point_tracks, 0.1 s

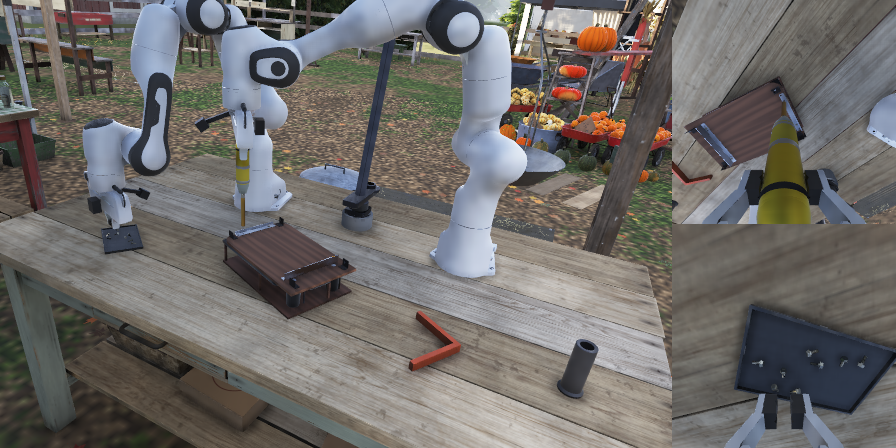R -626 -5 1294, -8 90 43, 70 36 -61, 11. L -230 -178 1134, -7 90 42, -25 -43 87, 34. Camera 648, 8 -90 -43
0: (106.5, 181.3, 1.242)
1: (110.1, 219.4, 1.303)
2: (114.6, 223.3, 1.284)
10: (240.8, 101.1, 1.083)
11: (240.8, 147.5, 1.157)
12: (242.4, 153.8, 1.110)

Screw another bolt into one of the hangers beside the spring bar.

0: (107.1, 183.9, 1.246)
1: (110.5, 221.9, 1.306)
2: (115.0, 225.8, 1.288)
10: (240.6, 100.6, 1.082)
11: (241.3, 149.0, 1.142)
12: (241.9, 151.3, 1.124)
